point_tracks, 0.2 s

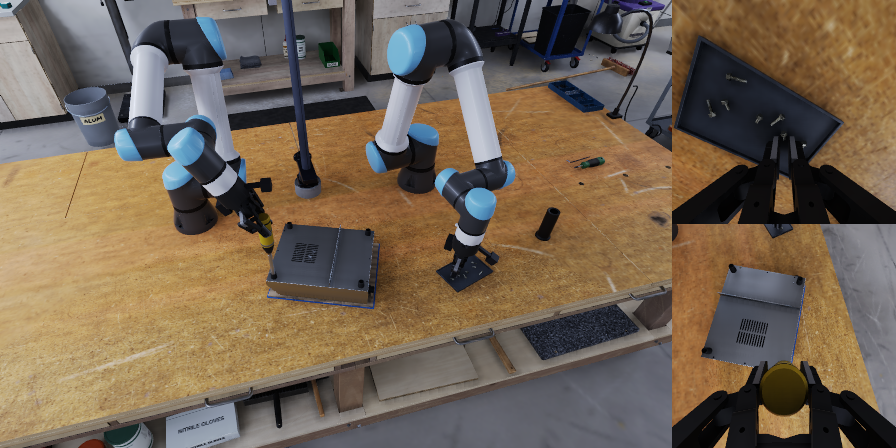R -185 1 1055, 50 62 60, 5 68 -73, 36. L 366 138 1255, -2 70 71, -47 62 -63, 9. Camera 999, -2 -73 -69
0: (232.1, 192.2, 0.983)
1: (263.6, 216.1, 1.076)
2: (261.8, 230.9, 1.035)
10: (465.0, 242.1, 1.170)
11: (453.9, 271.8, 1.246)
12: (456.6, 265.3, 1.264)

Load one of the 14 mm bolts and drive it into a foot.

0: (232.3, 192.9, 0.985)
1: (263.6, 217.8, 1.074)
2: (262.1, 230.1, 1.041)
10: (464.9, 242.3, 1.170)
11: (453.9, 272.0, 1.247)
12: (456.6, 265.3, 1.265)
